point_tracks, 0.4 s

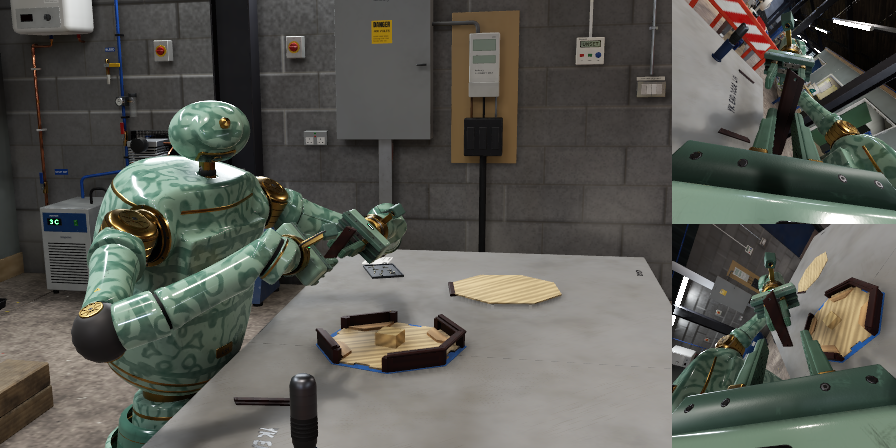R -25 53 1507, 40 0 92, 62 74 -27, 44. L 6 46 1597, -50 22 -83, -69 -68 24, 21. Base. Camera 1373, -2 -98 -19
0: (293.2, 253.5, 1.397)
1: (311.2, 238.8, 1.516)
2: (331.9, 264.1, 1.499)
10: (366.3, 232.2, 1.697)
11: (330.9, 239.2, 1.602)
12: (345.0, 253.1, 1.592)
base: (0.000, 0.000, 0.000)

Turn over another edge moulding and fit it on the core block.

0: (277.9, 251.0, 1.350)
1: (288.2, 269.1, 1.468)
2: (306.0, 293.6, 1.435)
10: (375.8, 237.3, 1.685)
11: (333.5, 260.9, 1.616)
12: (348.0, 268.1, 1.598)
